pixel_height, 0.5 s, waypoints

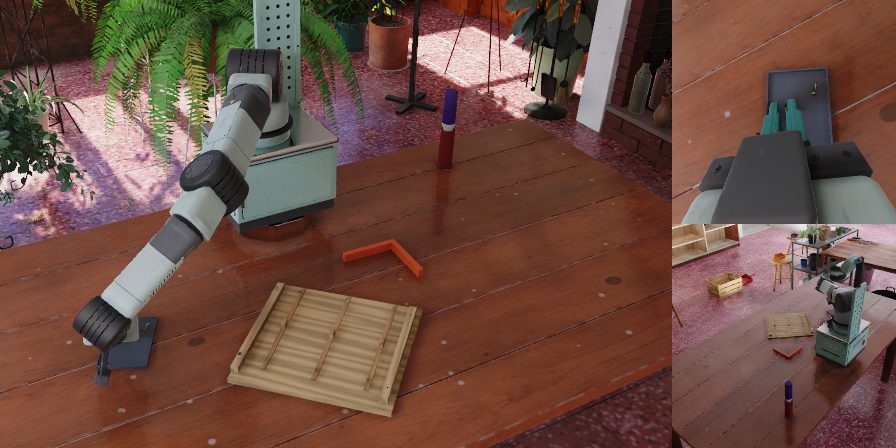R -407 1042 1233, -13 69 71, 99 0 17, 12. Camera 1068, 1 54 84, 100 -2 0

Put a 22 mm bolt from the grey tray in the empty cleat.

R118334021500500500488
